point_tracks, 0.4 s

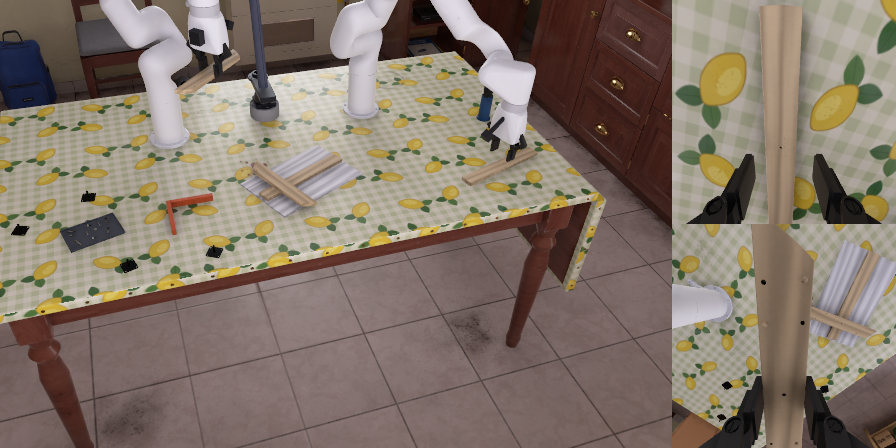R -339 -428 1783, -3 76 65, 89 32 -33, 39. L 516 -230 2034, -4 76 65, -59 -54 60, 58. Camera 1961, 3 -76 -65
0: (205.2, 22.4, 1.705)
1: (200.5, 62.2, 1.793)
2: (218.7, 67.5, 1.774)
10: (510.4, 114.8, 1.956)
11: (492.9, 142.4, 2.057)
12: (511.7, 154.5, 2.010)

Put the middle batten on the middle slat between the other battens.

0: (237.1, 40.4, 1.747)
1: (231.6, 80.2, 1.827)
2: (248.5, 82.0, 1.822)
10: (509.5, 120.1, 1.967)
11: (492.5, 147.3, 2.069)
12: (511.1, 159.4, 2.022)
